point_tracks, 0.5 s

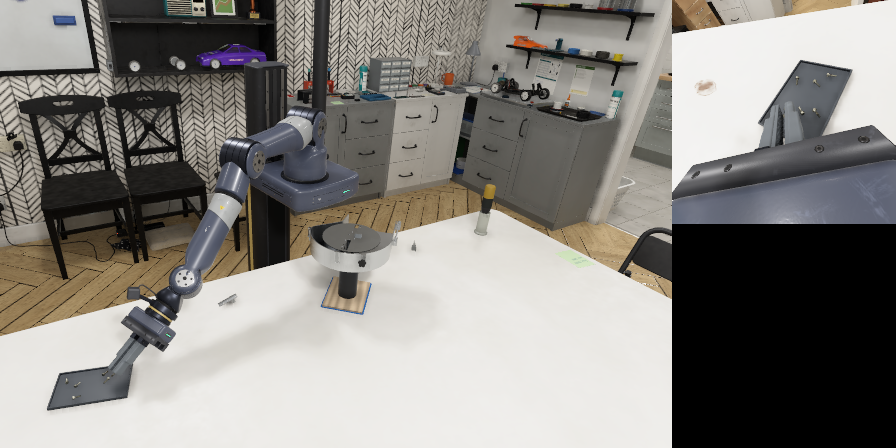R -462 303 954, -52 76 -40, -82 -31 49, 6. Base. Camera 776, 5 -88 -46
0: (155.1, 318.3, 1.001)
1: (120.4, 368.8, 0.947)
2: (113.2, 363.2, 0.960)
base: (0.000, 0.000, 0.000)

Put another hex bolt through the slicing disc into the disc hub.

0: (178.3, 275.7, 0.984)
1: (150.0, 327.5, 0.948)
2: (144.1, 323.5, 0.958)
